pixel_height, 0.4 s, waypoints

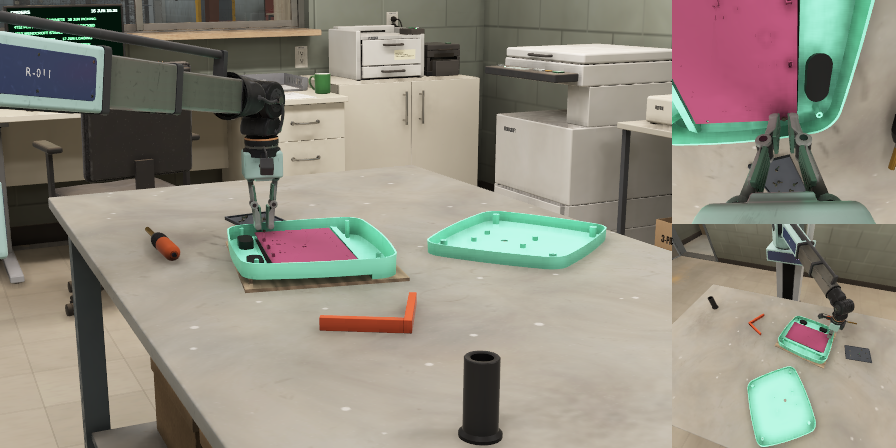R -141 422 1792, 0 100 0, -98 0 -21, 10. Base. Camera 473, 0 23 97, 100 1 0

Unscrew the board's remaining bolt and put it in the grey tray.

R263222046501553500500 B500500500
